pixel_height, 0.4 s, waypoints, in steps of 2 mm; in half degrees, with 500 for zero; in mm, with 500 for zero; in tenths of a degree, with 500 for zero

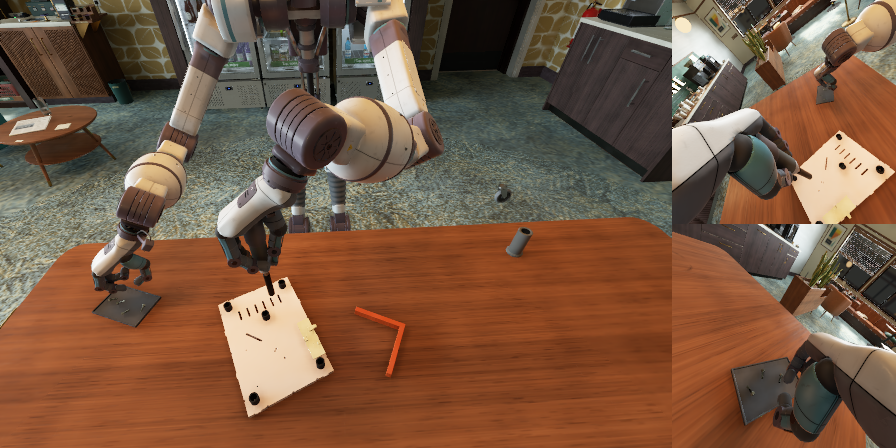R -568 677 487, 0 100 0, -91 0 -41, 7, tips 24 38 133, 26 78 136, 9 54 93. L -136 413 352, 10 99 -6, 95 -7 32, 5, tips 20 -44 152, 33 -80 156, 8 -59 149. Base. Camera 1487, -1 68 73, 100 2 0

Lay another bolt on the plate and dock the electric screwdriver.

R130287406499464499501t500500500i500499500m500500500 L262258538500500500495t505469487i497526491m500501500 B500500500
